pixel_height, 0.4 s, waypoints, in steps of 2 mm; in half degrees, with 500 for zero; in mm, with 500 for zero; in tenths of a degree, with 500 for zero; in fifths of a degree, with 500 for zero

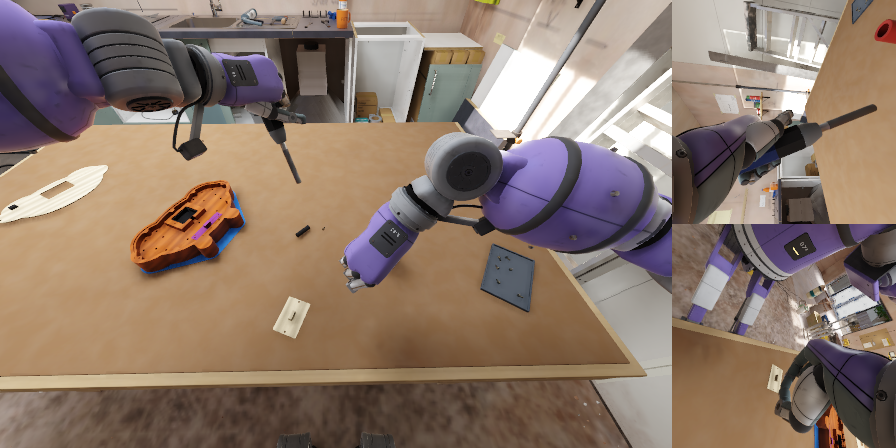R 39 352 192, -24 92 31, -63 9 -77, 0, tips 18 40 107, 19 52 108, 7 45 63, -10 43 56. L -129 188 444, -14 63 77, -92 19 -33, 0, tips 64 -96 79, 21 -43 85, 5 -38 78, -11 -32 66. Base. Head 0 50. Camera 1253, 0 77 64, 100 0 0

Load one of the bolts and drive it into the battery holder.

R337237458507513509500t502515491i503486489m500500500r500500501 L280110525489515483501t500500501i500500495m500499494r500497496 B500500500
